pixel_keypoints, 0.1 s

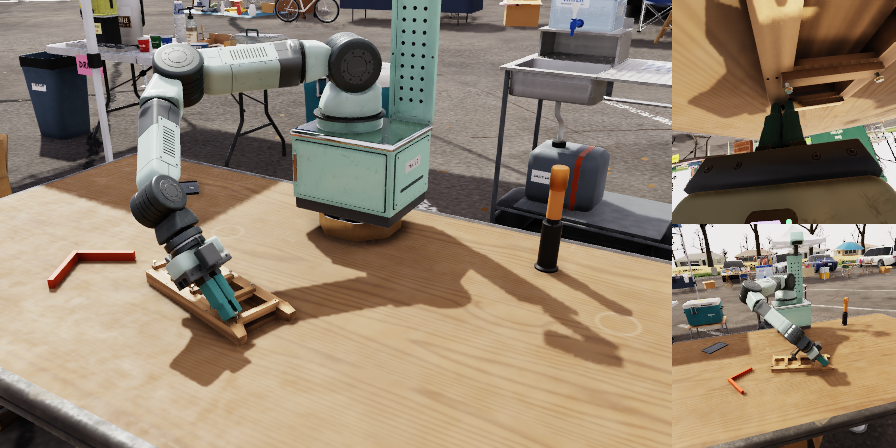R -182 147 1091, 55 83 -2, 59 -37 72, 6. Camera 616, 0 -92 -40

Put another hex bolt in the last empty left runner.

R356540500389631502398622498
